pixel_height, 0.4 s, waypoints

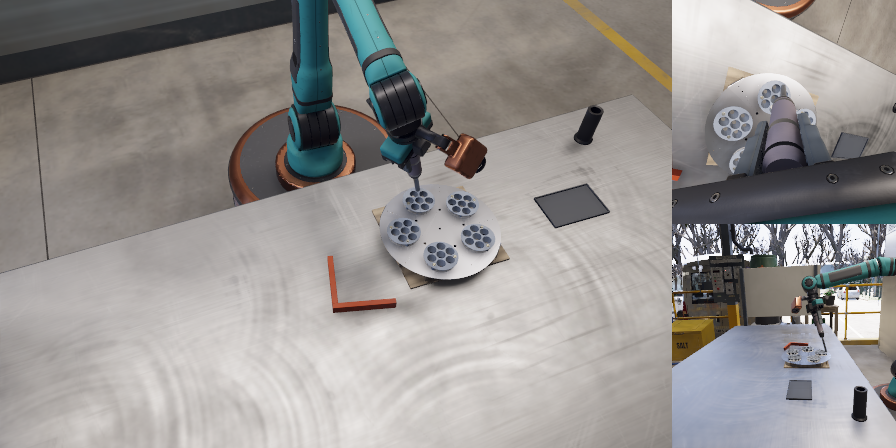R 158 849 855, 23 93 30, 57 -38 73, 32. Base. Camera 1046, 0 78 63, 100 0 0

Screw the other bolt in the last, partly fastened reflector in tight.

R410158205503500498468 B500500500
